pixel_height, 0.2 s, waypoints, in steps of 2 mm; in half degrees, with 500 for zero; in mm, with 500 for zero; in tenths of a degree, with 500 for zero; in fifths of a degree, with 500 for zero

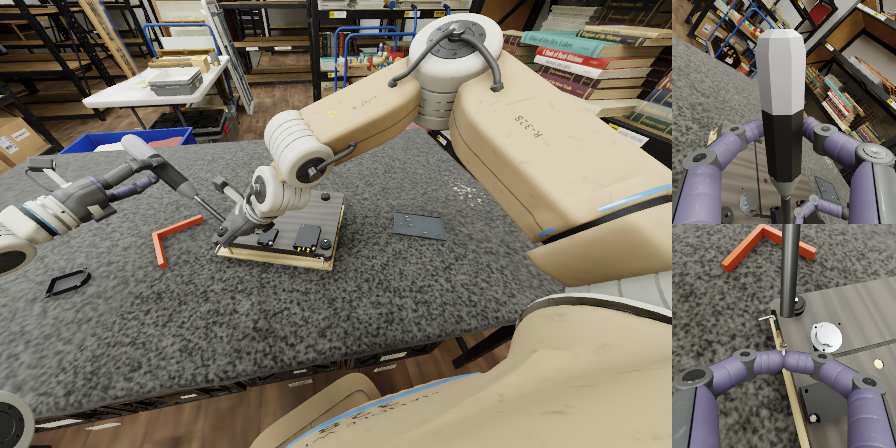R -225 374 342, -61 73 31, 42 -3 91, 0, tips 0 -7 130, 0 6 131. L -357 246 392, 47 4 88, 61 -73 -29, 25, tips 0 21 145, 0 -21 146. Base. Head -29 46. Camera 1256, 0 72 70, 100 0 0

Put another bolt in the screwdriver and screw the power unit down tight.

R233230439500499501500t500503498i500495498 L156167505500500500485t500470485i500544474 B500500500
